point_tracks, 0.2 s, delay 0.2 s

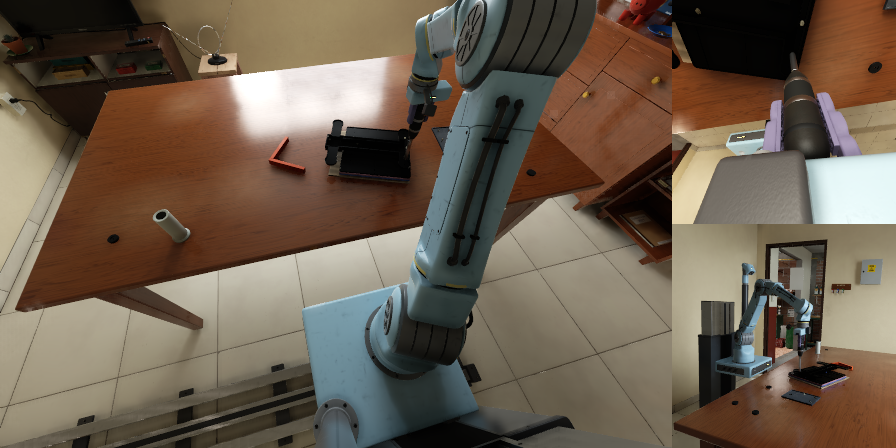R 211 -291 693, 0 53 85, 97 -20 13, 33. Base. Camera 624, 0 -54 -84
0: (424.6, 72.1, 0.591)
1: (402.4, 118.8, 0.689)
2: (420.3, 116.0, 0.696)
base: (0.000, 0.000, 0.000)

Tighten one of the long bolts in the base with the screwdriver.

0: (425.1, 70.4, 0.588)
1: (408.5, 116.6, 0.688)
2: (415.3, 115.6, 0.691)
